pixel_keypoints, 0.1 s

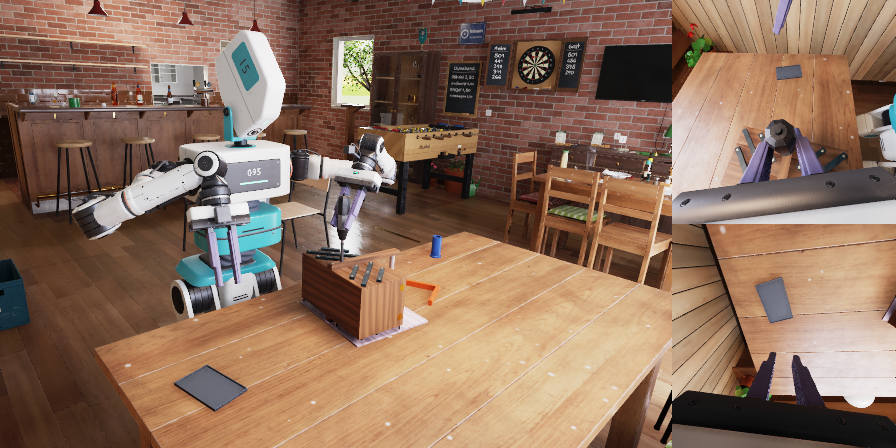R -237 123 1021, 17 98 -9, 87 -11 47, 30. L 15 0 1319, -35 91 -21, -83 -20 53, 34. Base. Camera 1457, 4 -95 -30

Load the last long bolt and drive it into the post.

R384502500 L518444500497499499511503502 B500500500
